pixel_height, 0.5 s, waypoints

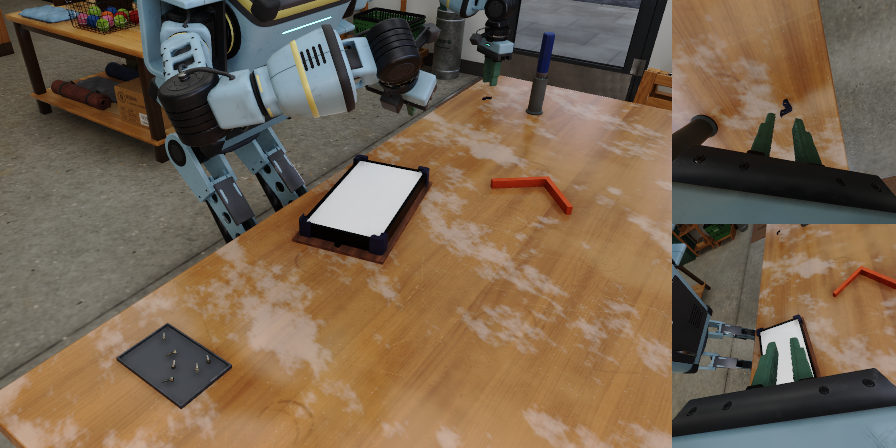R 124 396 1001, 19 69 70, 89 18 -43, 18. L 458 585 1680, 0 100 -1, -35 1 94, 25. Base. Camera 645, 0 55 84, 100 0 0

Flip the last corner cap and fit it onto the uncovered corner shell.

L486093015500502500500
